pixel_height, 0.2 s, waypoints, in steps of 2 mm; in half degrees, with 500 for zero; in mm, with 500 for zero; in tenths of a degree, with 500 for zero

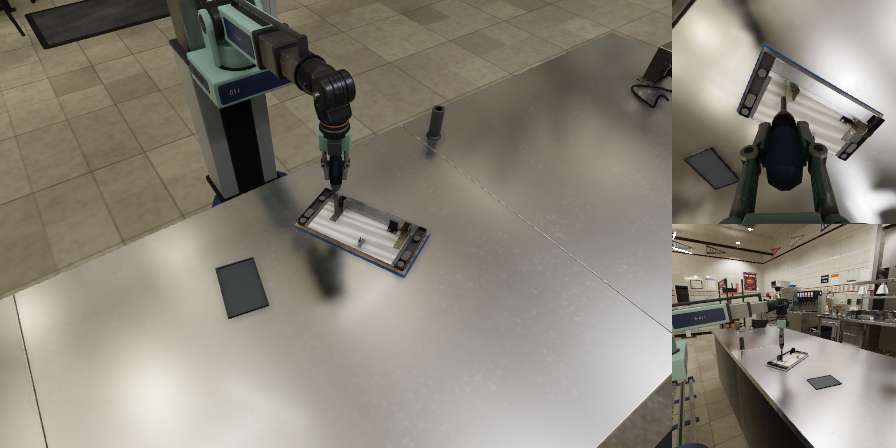R -6 725 820, 1 100 1, 100 -1 -1, 30. Base. Camera 1647, -1 74 67, 100 1 0

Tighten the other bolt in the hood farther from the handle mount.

R335172461500500500471
